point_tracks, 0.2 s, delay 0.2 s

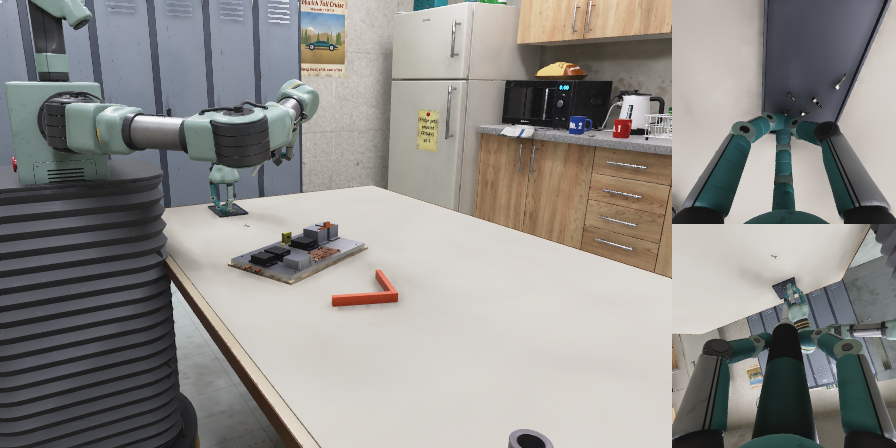R -176 -194 1311, -39 32 86, -76 -64 -11, 26, tips 0 -22 145, 22 12 146, -12 9 145. L -358 -48 1639, -1 96 27, 42 -24 87, 0, tips 0 5 146, 5 -1 146, -5 -4 146. Base. Camera 421, 1 -96 -27
0: (281.1, 126.1, 1.208)
1: (274.0, 154.2, 1.314)
2: (260.4, 142.6, 1.309)
3: (0.000, -0.022, 0.145)
4: (0.022, 0.012, 0.146)
5: (-0.012, 0.009, 0.145)
10: (223.1, 171.8, 1.607)
11: (226.7, 207.7, 1.648)
12: (223.0, 209.0, 1.630)
13: (0.000, 0.005, 0.146)
14: (0.005, -0.001, 0.146)
15: (-0.005, -0.004, 0.146)
base: (0.000, 0.000, 0.000)

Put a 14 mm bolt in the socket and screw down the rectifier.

0: (281.0, 125.7, 1.207)
1: (271.7, 152.0, 1.312)
2: (262.6, 144.2, 1.309)
3: (0.001, 0.008, 0.127)
4: (-0.015, -0.011, 0.118)
5: (0.017, -0.011, 0.120)
10: (222.7, 166.3, 1.602)
11: (228.8, 201.6, 1.654)
12: (220.1, 204.5, 1.614)
13: (0.000, -0.015, 0.133)
14: (-0.020, 0.012, 0.125)
15: (0.020, 0.012, 0.125)
